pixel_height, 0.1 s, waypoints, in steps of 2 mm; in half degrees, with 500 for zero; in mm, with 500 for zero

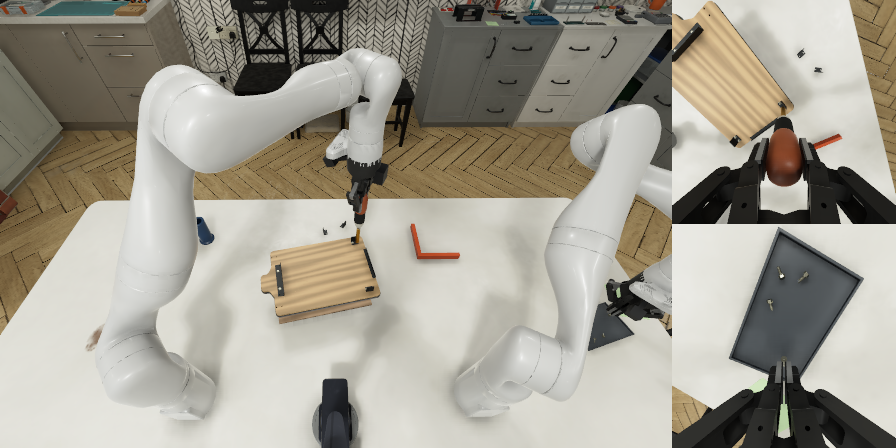R 753 776 342, 0 100 0, -68 0 74, 2. L 62 552 532, 0 100 1, 43 -1 90, 34. Camera 1581, 0 77 63, 100 0 0

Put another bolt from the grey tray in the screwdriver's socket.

R616308402500502501498 L359199514500500500467
